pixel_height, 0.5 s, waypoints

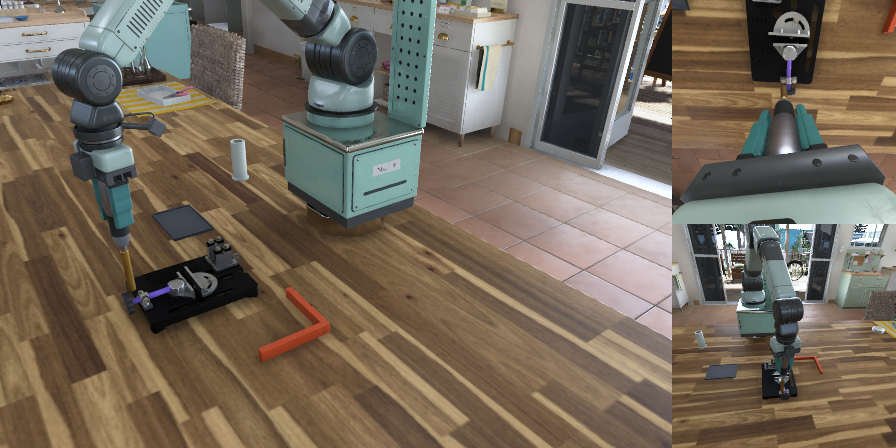R -354 410 788, 0 100 0, 74 0 -67, 34. Camera 613, 0 47 88, 100 -1 0

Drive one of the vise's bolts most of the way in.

R124218191500500500466
